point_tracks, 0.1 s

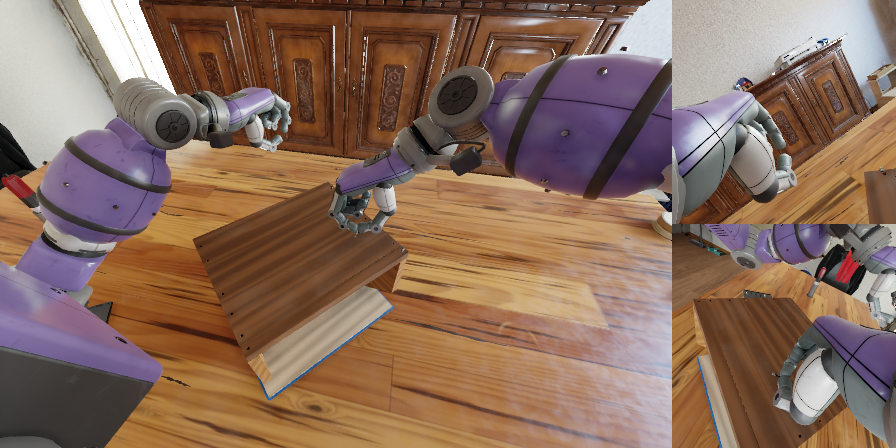R 31 13 421, -9 82 56, -97 -19 12, 0, tips 18 39 106, 19 51 108, 7 43 71, -10 41 62. L -103 -169 516, 35 30 89, -40 91 -15, 2, tips 18 -34 106, 18 -59 108, 6 -43 74, -10 -40 66. Base. Head 28 46. Camera 554, 0 -70 -72
0: (365.9, 158.8, 0.354)
1: (360.6, 232.4, 0.420)
2: (348.2, 230.0, 0.423)
3: (0.018, 0.039, 0.106)
4: (0.019, 0.051, 0.108)
5: (0.007, 0.043, 0.071)
6: (-0.010, 0.041, 0.062)
10: (241.2, 90.1, 0.410)
11: (279.8, 141.0, 0.515)
12: (284.5, 131.4, 0.518)
13: (0.018, -0.034, 0.106)
14: (0.018, -0.059, 0.108)
15: (0.006, -0.043, 0.074)
16: (-0.010, -0.040, 0.066)
base: (0.000, 0.000, 0.000)
head: (0.481, 0.797)

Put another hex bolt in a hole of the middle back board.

0: (366.2, 158.5, 0.353)
1: (360.6, 231.6, 0.421)
2: (348.2, 229.3, 0.423)
4: (0.019, 0.049, 0.107)
6: (-0.010, 0.041, 0.063)
10: (241.1, 90.2, 0.410)
11: (279.7, 141.1, 0.515)
12: (284.5, 131.5, 0.518)
